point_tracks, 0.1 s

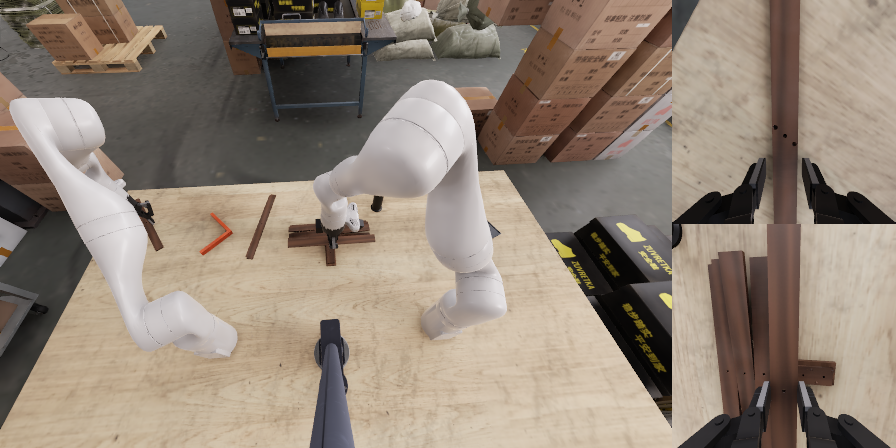R -14 49 849, -4 45 89, 9 89 -45, 28. L -740 -4 941, 0 56 83, 77 -53 36, 38. Camera 814, 0 -56 -83
0: (332.0, 221.4, 0.742)
1: (330.4, 231.0, 0.860)
2: (331.5, 243.7, 0.838)
10: (119.7, 202.4, 0.842)
11: (150.2, 218.1, 0.952)
12: (134.2, 226.1, 0.930)

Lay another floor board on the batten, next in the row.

0: (328.8, 225.8, 0.759)
1: (328.8, 235.6, 0.875)
2: (329.4, 245.5, 0.859)
